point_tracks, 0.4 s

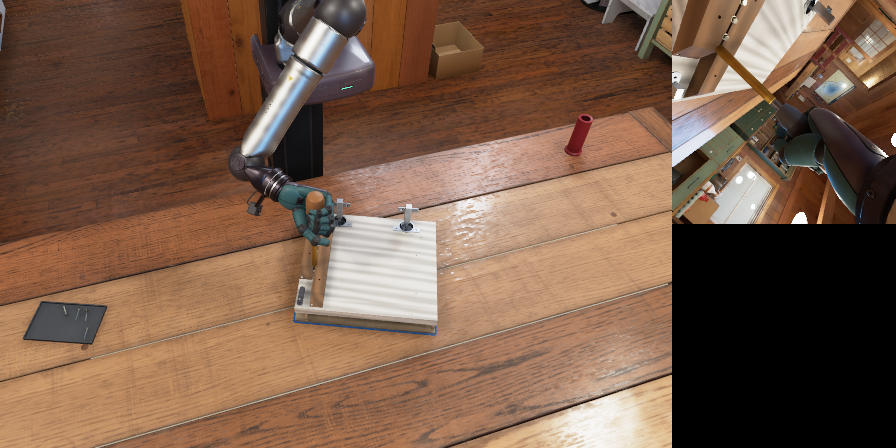R -24 36 1149, 29 76 -58, 91 -5 40, 0, tips 35 63 103, 20 36 69, 5 34 71, -9 28 70, -21 27 69. Base. Camera 1087, 1 -68 -74
0: (306.3, 196.5, 1.219)
1: (317.9, 241.7, 1.145)
2: (327.4, 241.1, 1.153)
3: (0.035, 0.063, 0.103)
4: (0.020, 0.036, 0.069)
5: (0.005, 0.034, 0.071)
6: (-0.009, 0.028, 0.070)
7: (-0.021, 0.027, 0.069)
base: (0.000, 0.000, 0.000)

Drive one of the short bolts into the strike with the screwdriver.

0: (306.1, 193.6, 1.213)
1: (317.8, 238.6, 1.138)
2: (327.3, 238.1, 1.146)
3: (0.034, 0.065, 0.102)
4: (0.021, 0.044, 0.057)
5: (0.004, 0.042, 0.056)
6: (-0.010, 0.042, 0.048)
7: (-0.023, 0.041, 0.047)
